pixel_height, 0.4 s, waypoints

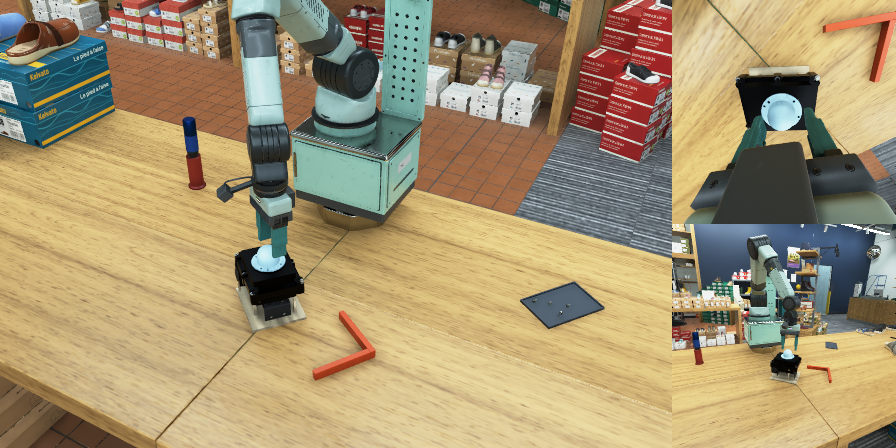R -131 803 1103, -3 100 -1, 49 1 -87, 56. Camera 973, 0 57 82, 100 0 0

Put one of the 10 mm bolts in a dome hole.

R321243177495552517470
